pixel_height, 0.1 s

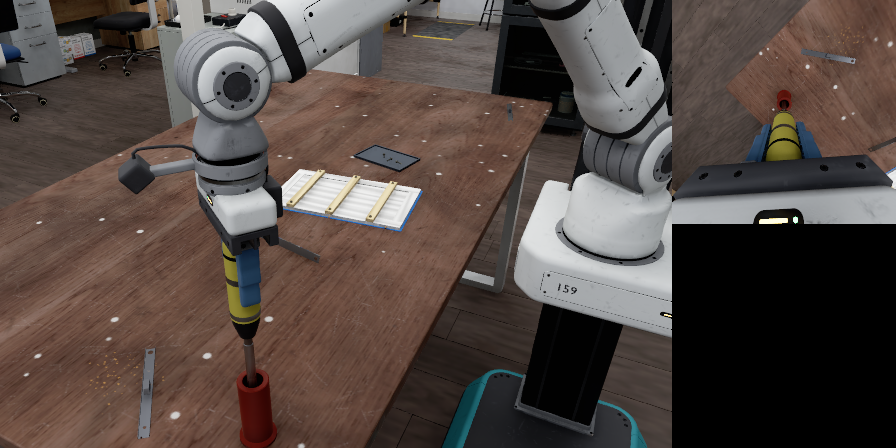R -101 360 489, -1 100 0, -46 0 89, 34. Base. Camera 603, 0 51 86, 100 0 0

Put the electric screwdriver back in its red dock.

R244299220500500500467
